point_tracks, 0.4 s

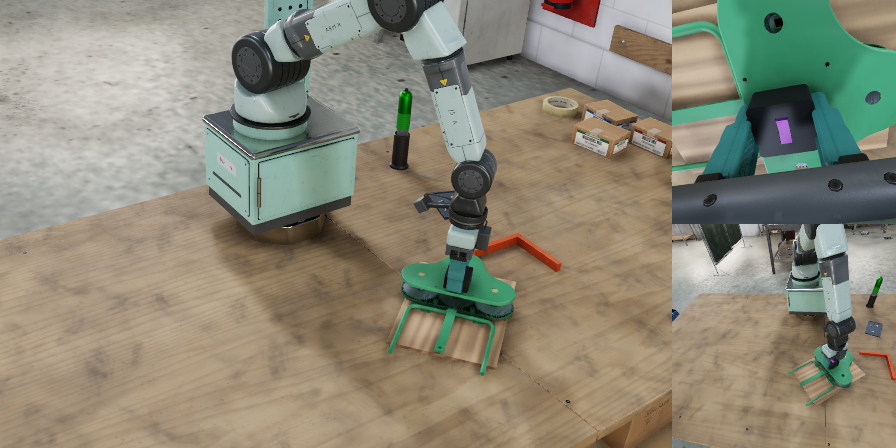R 229 100 1604, -6 85 52, 31 -48 82, 48. Camera 1736, 5 -85 -52
0: (465.3, 221.7, 1.542)
1: (453.1, 285.7, 1.576)
2: (459.8, 266.7, 1.632)

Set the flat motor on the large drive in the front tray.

0: (466.0, 225.8, 1.548)
1: (454.9, 288.2, 1.586)
2: (460.3, 271.9, 1.634)
